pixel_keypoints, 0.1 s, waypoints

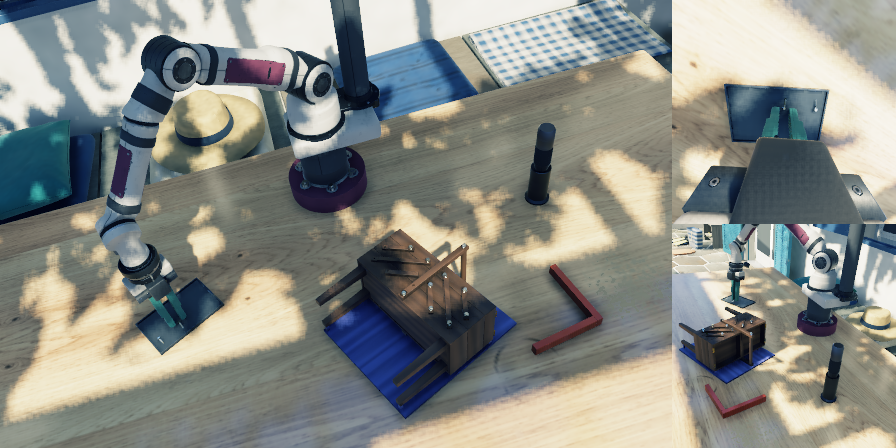R -307 177 1152, 19 69 70, -75 57 -35, 13. Camera 947, -14 -66 -74

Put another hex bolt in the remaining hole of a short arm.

R316580503345631502334644503
